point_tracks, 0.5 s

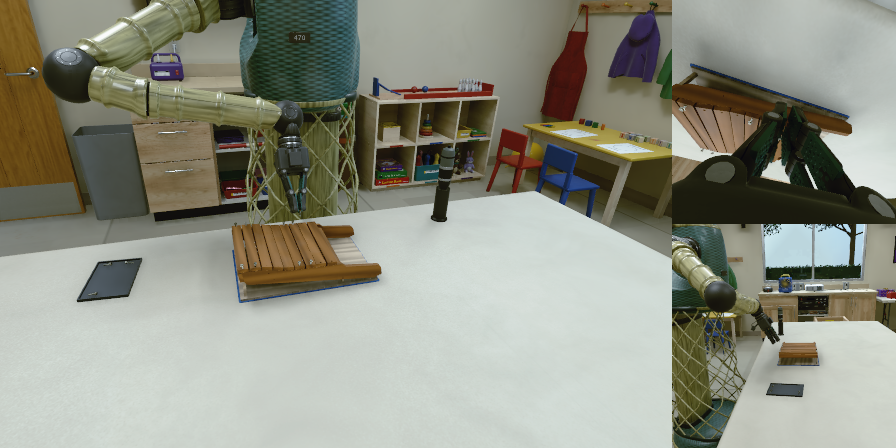R -99 -47 1046, 13 99 -4, 95 -11 29, 6. Base. Camera 517, 2 -89 -45
0: (290.9, 158.8, 1.051)
1: (291.5, 205.2, 1.042)
2: (301.5, 204.2, 1.050)
base: (0.000, 0.000, 0.000)

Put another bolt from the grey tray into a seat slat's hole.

0: (290.6, 161.1, 1.053)
1: (292.5, 207.3, 1.046)
2: (300.3, 206.5, 1.052)
